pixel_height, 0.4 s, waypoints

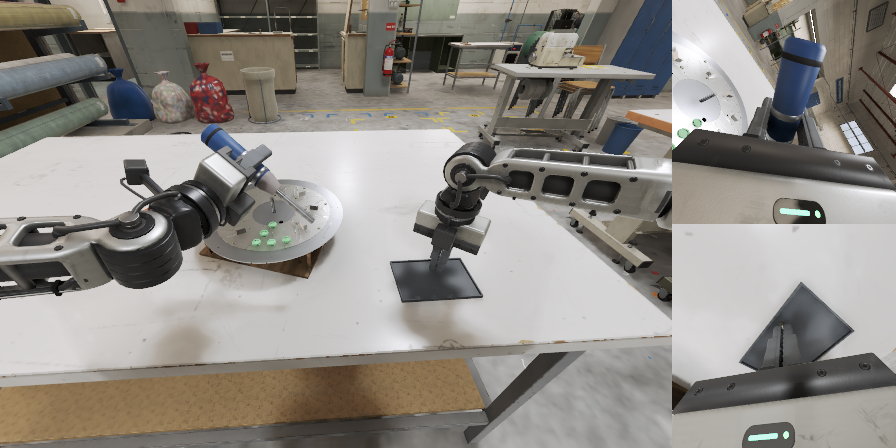R 199 385 363, 0 100 0, 82 0 -57, 2. L -124 182 389, 32 0 95, 58 -79 -20, 34. Base. Head -4 38. Camera 400, 0 62 79, 100 0 0

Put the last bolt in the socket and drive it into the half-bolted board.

R438256034500486500498 L290176202486498461466 B500500500
